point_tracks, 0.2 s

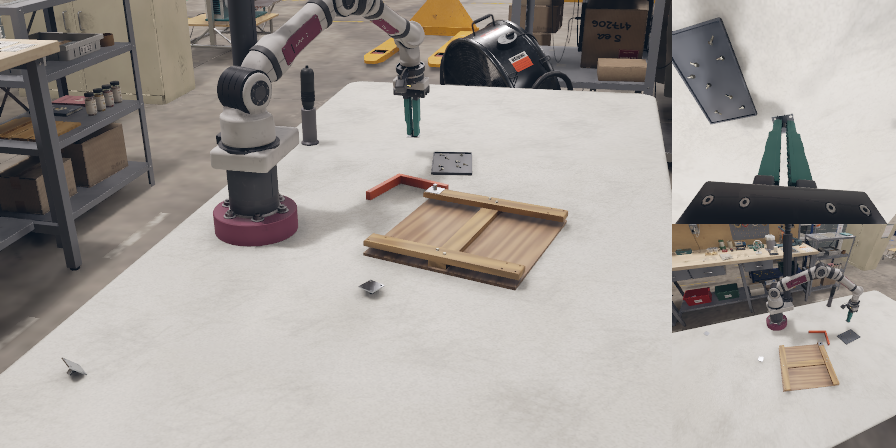R 194 -236 1952, 9 84 53, -89 -16 42, 7. Camera 1419, -4 -91 -41
0: (410.2, 84.3, 1.888)
1: (417.2, 129.7, 1.946)
2: (407.3, 128.5, 1.957)

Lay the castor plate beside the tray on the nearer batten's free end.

0: (423.0, 80.1, 1.849)
1: (428.6, 126.7, 1.907)
2: (421.1, 125.7, 1.916)
